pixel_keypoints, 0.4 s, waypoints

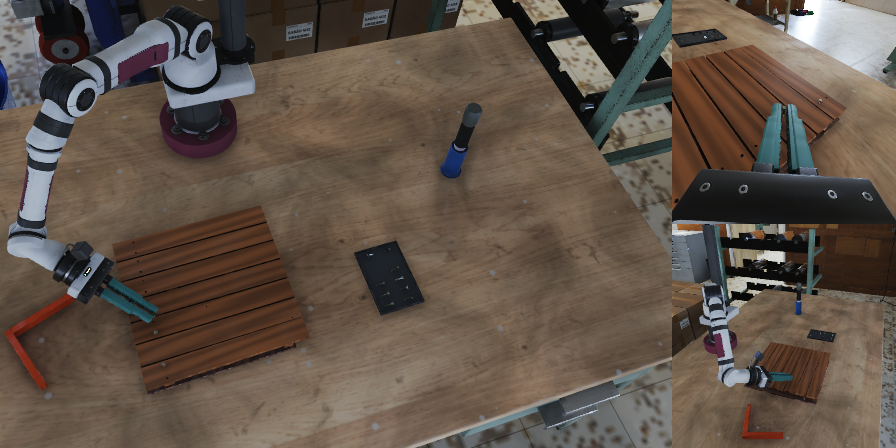R -340 161 1205, 81 55 19, -39 76 -52, 6. Camera 1210, 8 -52 -85

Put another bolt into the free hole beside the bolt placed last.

R254580510314628507307640509
